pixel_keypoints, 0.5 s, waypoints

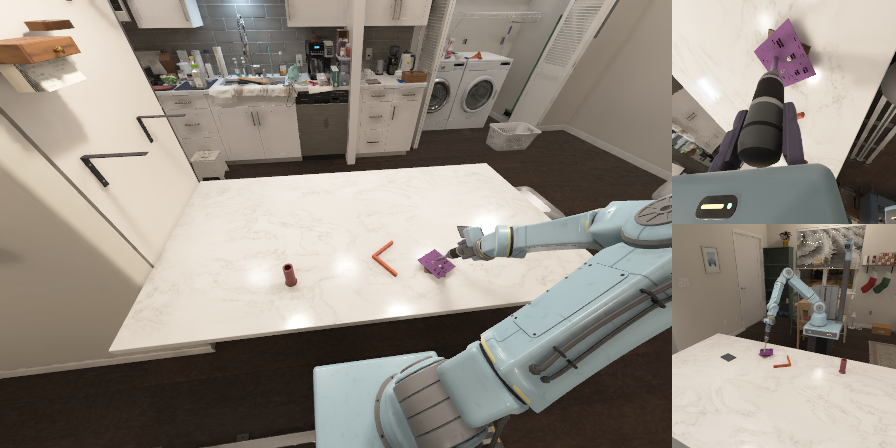R 445 108 782, -7 33 94, 14 94 -31, 38. Base. Camera 1570, 0 -71 -70

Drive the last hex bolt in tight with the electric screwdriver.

R650519492624526490629547489
